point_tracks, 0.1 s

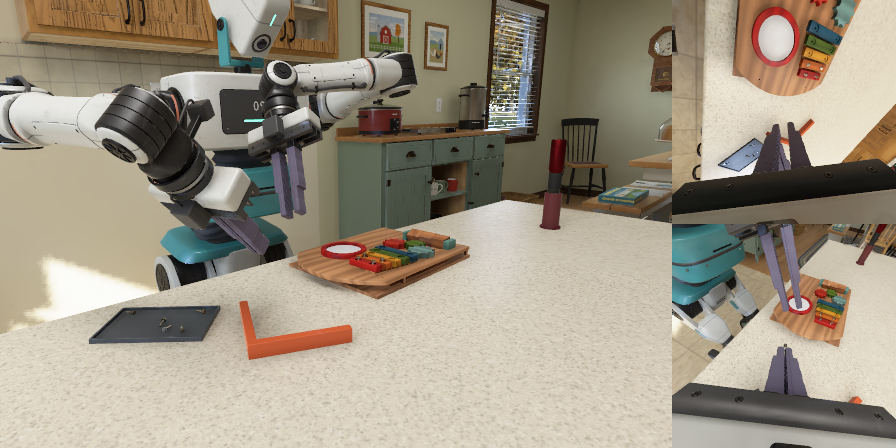R -119 30 646, 33 51 80, 89 12 -45, 2. L -72 -25 721, 14 94 -32, 88 -27 -39, 14. Base. Camera 283, -2 -97 -25
0: (211.7, 198.9, 0.551)
1: (250.6, 241.6, 0.651)
2: (262.2, 243.6, 0.642)
10: (284.5, 145.5, 0.760)
11: (300.7, 205.0, 0.714)
12: (283.6, 210.8, 0.728)
base: (0.000, 0.000, 0.000)

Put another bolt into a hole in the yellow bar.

0: (221.2, 206.1, 0.561)
1: (265.5, 236.8, 0.665)
2: (278.0, 235.0, 0.656)
10: (284.6, 145.5, 0.760)
11: (300.8, 205.0, 0.714)
12: (283.6, 210.8, 0.727)
